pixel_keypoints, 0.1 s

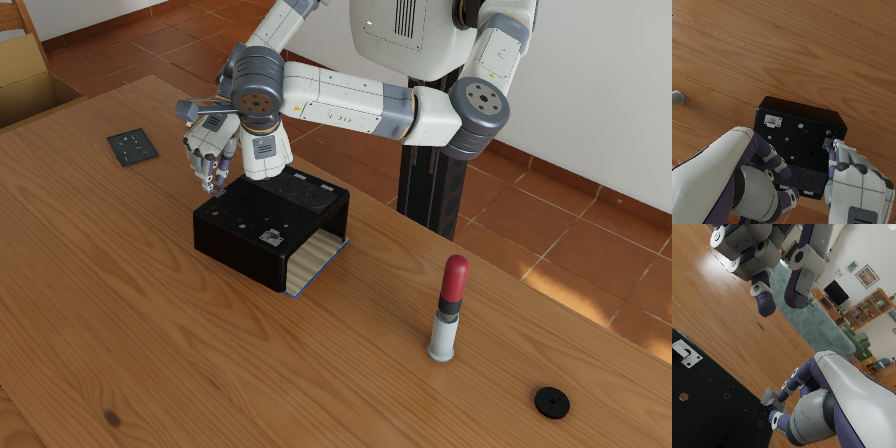R -228 -76 1075, -15 79 59, -48 47 -75, 4, tips 15 34 124, 16 61 126, 6 45 63, -10 43 56, -22 42 51. L -146 -120 973, -24 -18 95, -19 -96 -23, 4, tips 15 -33 124, 16 -60 126, 6 -44 74, -10 -40 66, -21 -39 59. Base. Camera 1611, 0 -75 -66

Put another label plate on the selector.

R380354501381436499375442503t501509498i502487496m500500500r501500500l500500500 L422400500412380499415405501t500500500i500500500m500500500r500500500l501500499
